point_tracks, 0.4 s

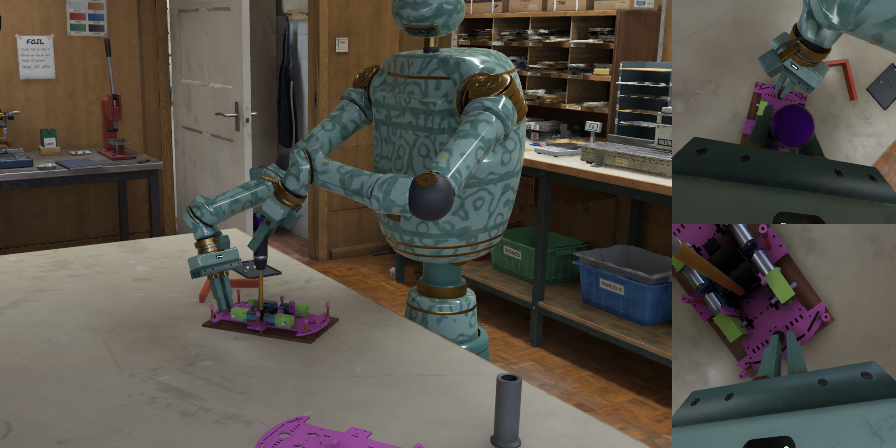R -249 181 1845, 25 97 -5, -72 15 -68, 10. L -169 40 1783, -52 76 39, 36 -22 91, 31. Base. Camera 626, 1 -97 -23
0: (211.4, 251.7, 1.851)
1: (229.8, 301.9, 1.855)
2: (219.1, 304.8, 1.835)
10: (284.8, 199.0, 1.736)
11: (262.4, 238.5, 1.806)
12: (251.9, 244.2, 1.760)
base: (0.000, 0.000, 0.000)

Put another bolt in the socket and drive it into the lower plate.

0: (211.7, 252.8, 1.852)
1: (230.3, 302.9, 1.856)
2: (219.5, 305.8, 1.836)
10: (284.1, 199.8, 1.734)
11: (260.7, 240.1, 1.799)
12: (252.2, 244.7, 1.761)
